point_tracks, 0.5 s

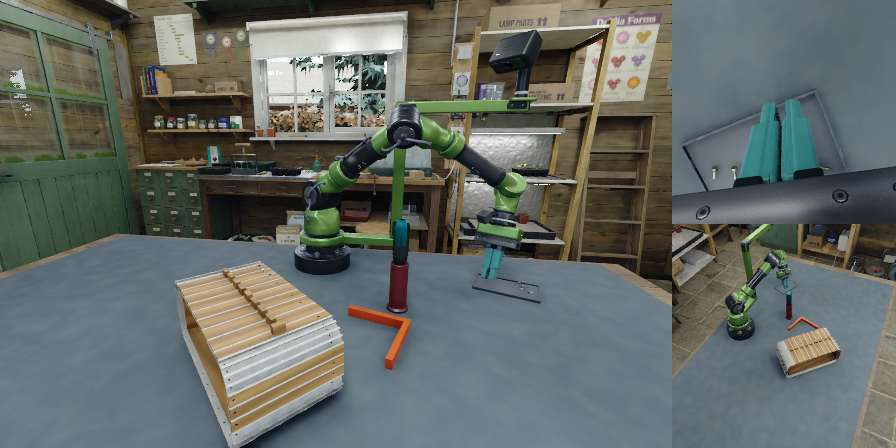R 382 123 771, -21 98 5, -72 -19 67, 6. Camera 366, 0 -97 -26
0: (499.6, 225.5, 0.765)
1: (493.9, 274.1, 0.762)
2: (482.9, 271.0, 0.780)

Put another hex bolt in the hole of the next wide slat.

0: (498.1, 224.0, 0.688)
1: (475.4, 272.5, 0.675)
2: (467.9, 269.2, 0.693)
